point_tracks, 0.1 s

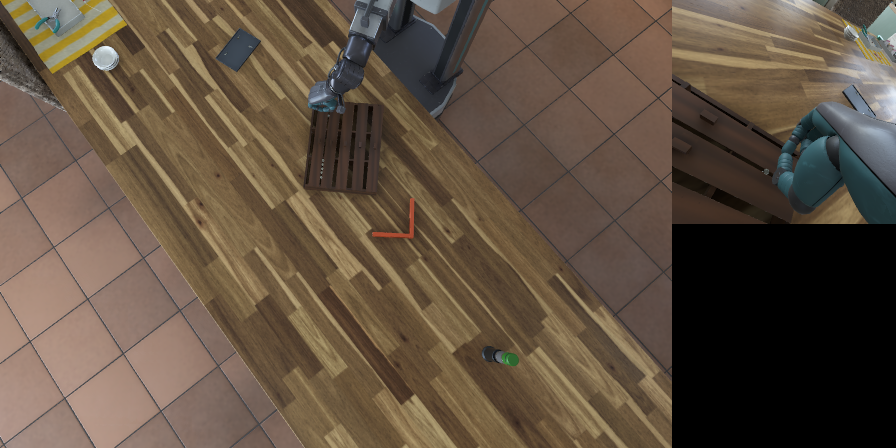R -38 -377 1472, 18 26 95, -97 -14 22, 0, tips 17 43 103, 20 54 102, 7 33 77, -8 30 69, -17 31 61. Base. Camera 1434, -2 -21 -98
0: (315.7, 90.2, 1.358)
1: (326.5, 110.1, 1.470)
2: (320.8, 109.6, 1.474)
3: (0.017, 0.043, 0.103)
4: (0.020, 0.054, 0.102)
5: (0.007, 0.033, 0.077)
6: (-0.008, 0.030, 0.069)
7: (-0.017, 0.031, 0.061)
base: (0.000, 0.000, 0.000)

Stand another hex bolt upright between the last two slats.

0: (319.4, 94.5, 1.363)
1: (330.3, 113.3, 1.475)
2: (324.5, 113.2, 1.479)
3: (0.018, 0.044, 0.102)
4: (0.020, 0.053, 0.101)
5: (0.007, 0.034, 0.077)
6: (-0.009, 0.029, 0.067)
7: (-0.016, 0.031, 0.062)
